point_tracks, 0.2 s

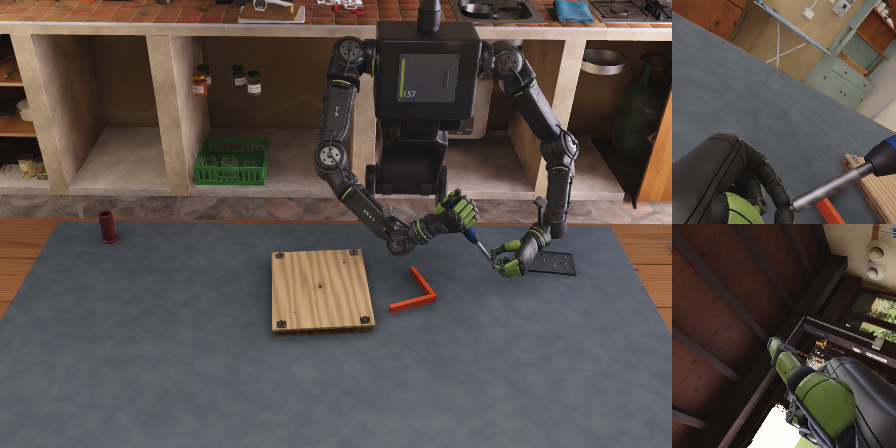R 330 -84 1718, 66 -74 12, 40 21 -89, 0, tips 65 95 80, 22 45 72, 5 44 73, -11 41 73, -29 45 71. L 401 100 1823, -95 25 20, 1 -61 79, 0, tips 17 -39 106, 19 -52 108, 7 -44 71, -10 -40 64, -21 -39 58. Base. Camera 1201, 1 -82 -57
0: (436.8, 225.3, 1.704)
1: (465.3, 188.7, 1.727)
2: (470.0, 190.0, 1.710)
3: (0.065, 0.095, 0.080)
4: (0.022, 0.045, 0.072)
5: (0.005, 0.044, 0.073)
6: (-0.011, 0.041, 0.073)
7: (-0.029, 0.045, 0.071)
10: (532.9, 250.2, 1.799)
11: (486.5, 258.6, 1.830)
12: (487.8, 263.6, 1.815)
13: (0.017, -0.039, 0.106)
14: (0.019, -0.052, 0.108)
15: (0.007, -0.044, 0.071)
16: (-0.010, -0.040, 0.064)
17: (-0.021, -0.039, 0.058)
base: (0.000, 0.000, 0.000)

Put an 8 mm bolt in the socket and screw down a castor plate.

0: (437.0, 225.2, 1.704)
1: (465.4, 188.5, 1.727)
2: (470.1, 189.8, 1.709)
3: (0.064, 0.095, 0.079)
4: (0.022, 0.045, 0.068)
5: (0.005, 0.045, 0.069)
6: (-0.012, 0.041, 0.068)
7: (-0.029, 0.045, 0.070)
10: (533.7, 251.8, 1.794)
11: (487.0, 258.6, 1.830)
12: (487.9, 263.7, 1.815)
13: (0.018, -0.040, 0.106)
15: (0.006, -0.044, 0.071)
16: (-0.010, -0.040, 0.063)
